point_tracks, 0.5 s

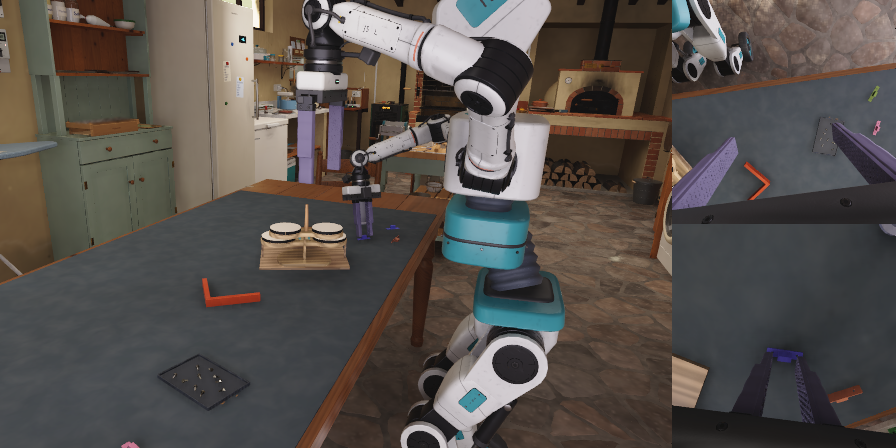R 100 31 1711, 8 100 6, 90 -10 42, 31. L -27 -98 875, -4 96 29, -33 27 -91, 128. Base. Camera 1311, 4 -96 -29
0: (361.0, 197.7, 1.704)
1: (357.1, 232.7, 1.701)
2: (370.0, 231.1, 1.722)
10: (322.1, 99.2, 0.840)
11: (304.3, 175.6, 0.808)
12: (333.8, 161.9, 0.942)
base: (0.000, 0.000, 0.000)

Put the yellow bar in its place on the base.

0: (360.9, 198.7, 1.705)
1: (360.9, 233.2, 1.708)
2: (366.0, 232.6, 1.717)
